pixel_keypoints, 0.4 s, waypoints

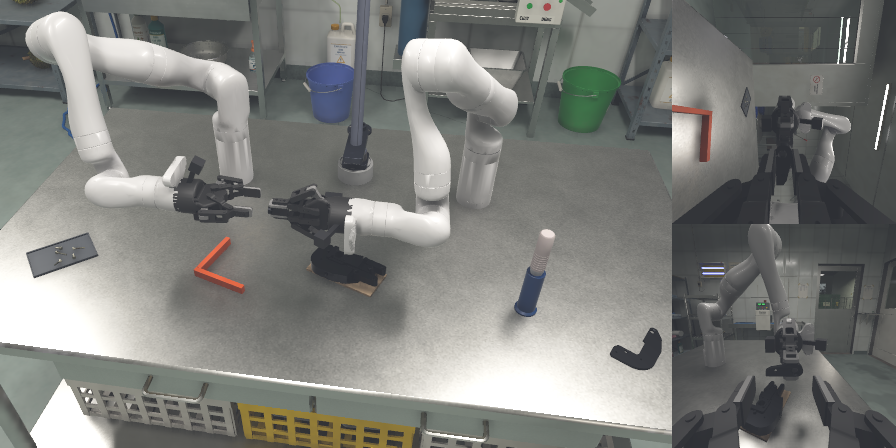R -185 -47 1247, 99 10 -12, -16 63 -76, 61. L -111 -31 1232, -99 -10 11, 1 -77 -64, 16. Camera 978, 0 -77 -64

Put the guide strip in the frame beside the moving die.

R367457496426447498416485494 L503485500445471504446481496
